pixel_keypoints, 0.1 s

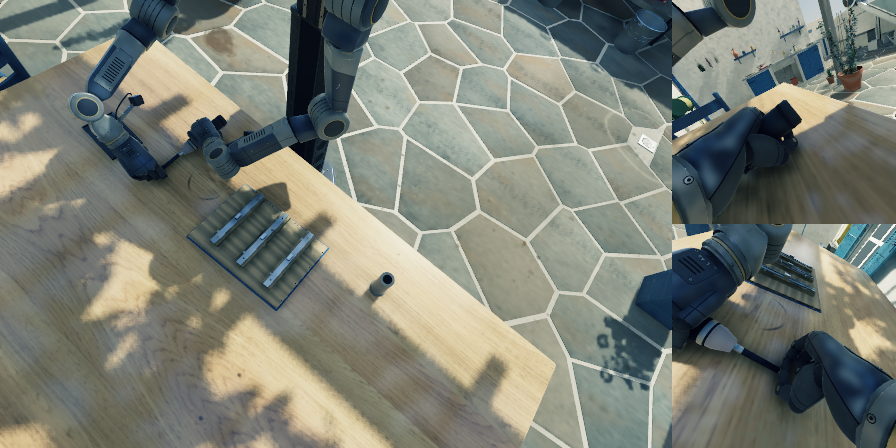R -508 -149 996, 2 28 96, 66 72 -22, 0, tips 18 39 106, 20 51 108, 6 45 63, -10 43 56, -22 41 51. L -393 -283 1084, -23 -9 97, 54 82 21, 0, tips 36 -63 102, 20 -35 72, 6 -34 71, -9 -29 67, -21 -28 65. Base. Camera 907, 17 -42 -89

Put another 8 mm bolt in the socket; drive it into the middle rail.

R303392502324419502328426502t501506498i500496498m500500500r500500500l501500501 L369357496376370497372362497t498498499i501491485m499490487r499488486l500488480 B500500500
